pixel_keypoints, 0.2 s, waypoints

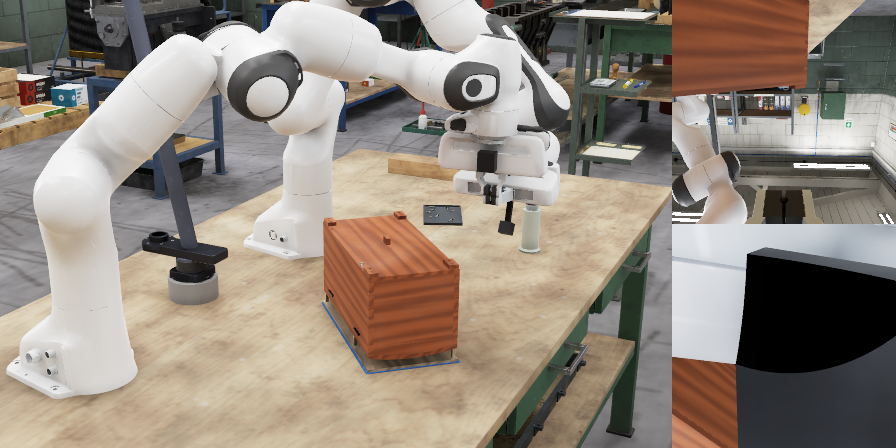R 291 -66 1817, 1 95 32, 92 12 -37, 6. L 297 -48 1834, -51 41 -76, 86 16 -49, 2. Camera 757, -1 -95 -32

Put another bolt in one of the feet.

R656353500648445499658447501 L678426500664463498645459502
